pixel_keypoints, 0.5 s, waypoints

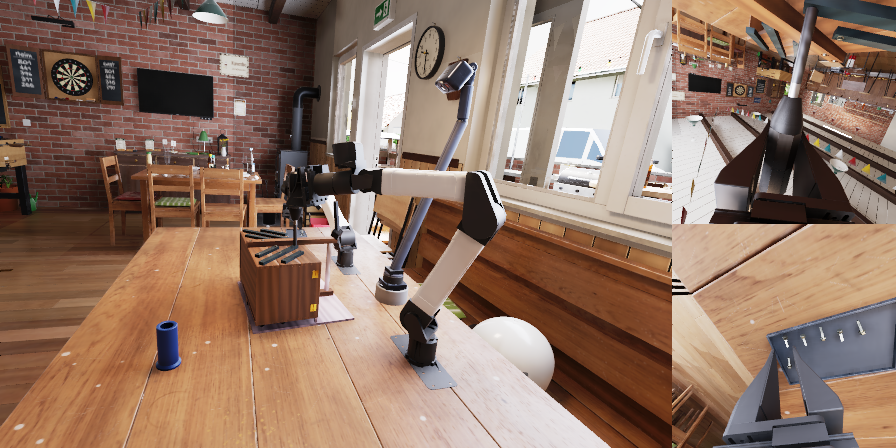R -179 11 1779, -9 93 35, 6 36 -93, 22. L -112 -55 944, -85 1 53, -52 18 -83, 34. Camera 483, 7 -97 -24

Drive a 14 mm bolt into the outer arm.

R465468500 L496457497453457501463455491
